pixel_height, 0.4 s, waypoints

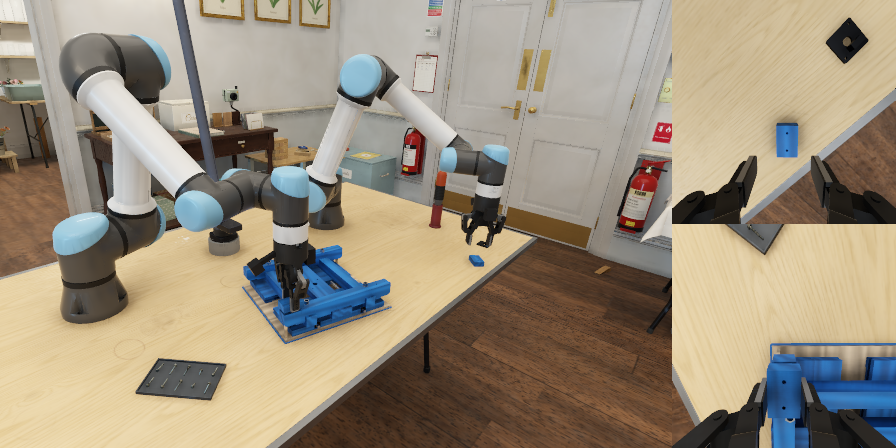R -82 519 813, 0 100 0, -52 0 85, 31. L 481 537 1220, -1 100 -1, 100 1 5, 57. Camera 624, 1 38 92, 100 -4 0

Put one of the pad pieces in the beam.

R290296104500500500492 L479240081501500499500
